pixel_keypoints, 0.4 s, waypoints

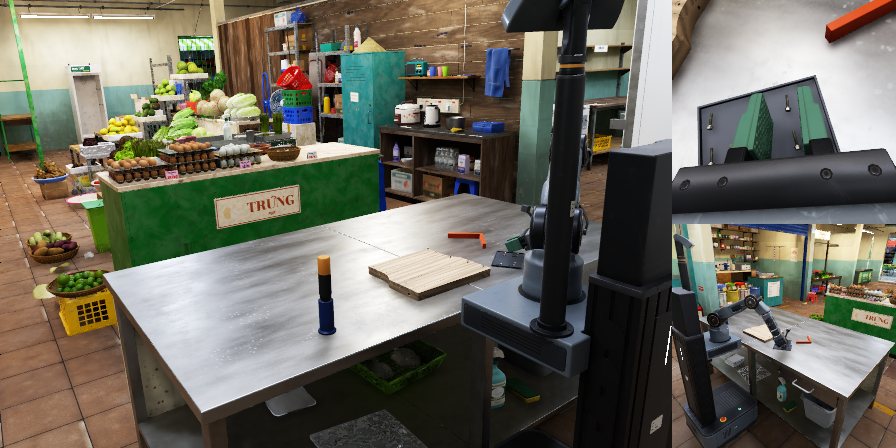R 607 73 1844, -75 36 56, 49 -26 83, 26. Base. Camera 1415, -4 -96 -28

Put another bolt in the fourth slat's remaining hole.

R700517508667537511669533504 B500500500
